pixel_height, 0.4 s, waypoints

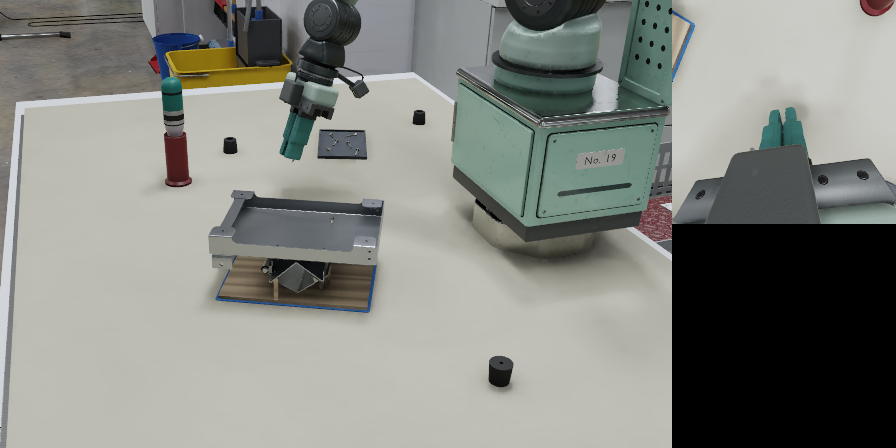R -66 507 1282, -30 94 -19, -56 0 83, 6. Camera 591, 1 45 89, 100 -2 0

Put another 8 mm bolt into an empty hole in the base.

R281174107526469471494
